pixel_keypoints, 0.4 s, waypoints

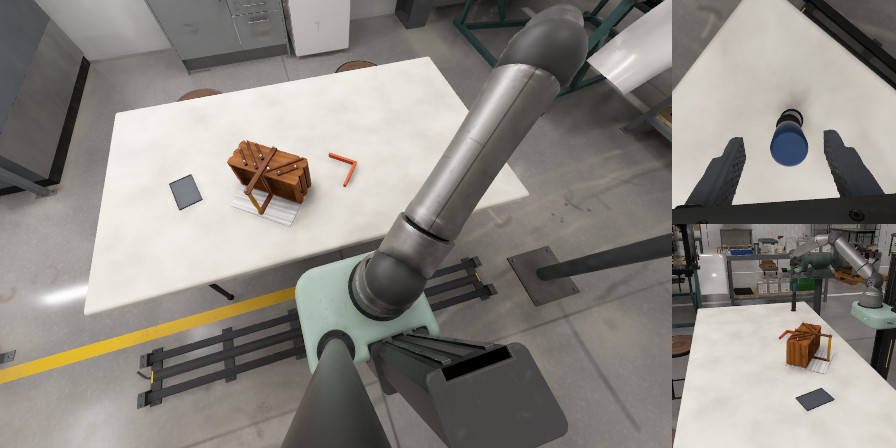R 537 -321 733, 27 47 84, -49 82 -30, 62. Base. Camera 803, 0 -40 -91

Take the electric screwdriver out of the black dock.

R657339617650371598643392606
